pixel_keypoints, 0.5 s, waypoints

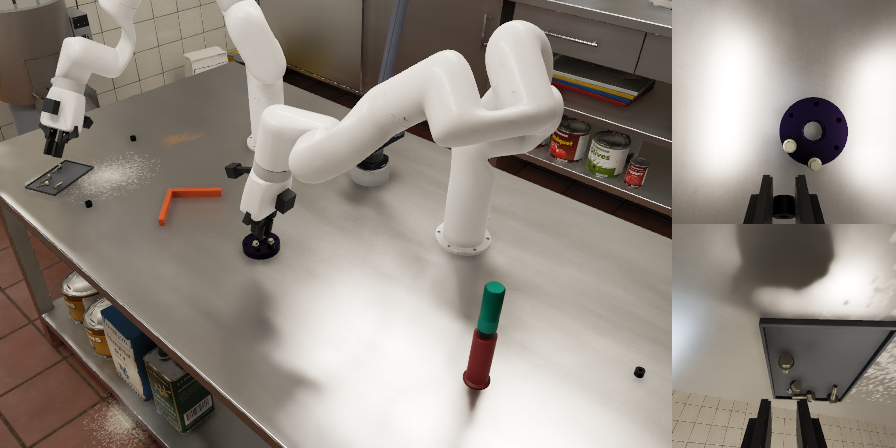R -735 -202 1617, -26 96 7, 92 27 -28, 19. L -152 -1 1279, -21 68 70, 60 -47 64, 16. Camera 861, 0 -81 -59

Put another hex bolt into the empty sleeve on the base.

R231317500214381500226386500 L431415557440481542428488548
